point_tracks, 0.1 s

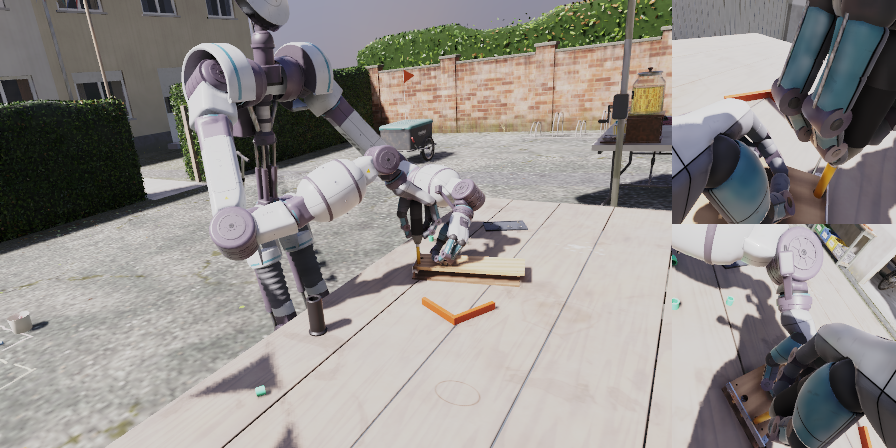R 241 24 1322, 1 96 29, 99 -5 11, 25, tips 22 36 152, 34 80 153, 9 82 153. L 298 113 1337, -55 81 18, -12 -30 95, 0, tips 24 -51 133, 28 -65 135, 9 -55 86. Base. Camera 1352, -11 -95 -31
0: (417.1, 191.8, 1.288)
1: (408.0, 231.4, 1.320)
2: (422.7, 230.6, 1.325)
3: (0.022, 0.036, 0.152)
4: (0.034, 0.080, 0.153)
5: (0.009, 0.082, 0.153)
10: (457.2, 228.1, 1.315)
11: (432.2, 259.0, 1.347)
12: (434.4, 261.5, 1.328)
13: (0.024, -0.051, 0.133)
14: (0.028, -0.065, 0.135)
15: (0.009, -0.055, 0.086)
base: (0.000, 0.000, 0.000)

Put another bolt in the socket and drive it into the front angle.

0: (417.1, 191.5, 1.288)
1: (410.3, 231.0, 1.321)
2: (420.3, 230.6, 1.324)
3: (0.025, 0.063, 0.143)
4: (0.031, 0.069, 0.150)
5: (0.008, 0.070, 0.149)
10: (457.4, 228.1, 1.315)
11: (432.3, 258.9, 1.347)
12: (434.6, 261.5, 1.327)
13: (0.025, -0.052, 0.132)
14: (0.028, -0.064, 0.134)
15: (0.009, -0.054, 0.086)
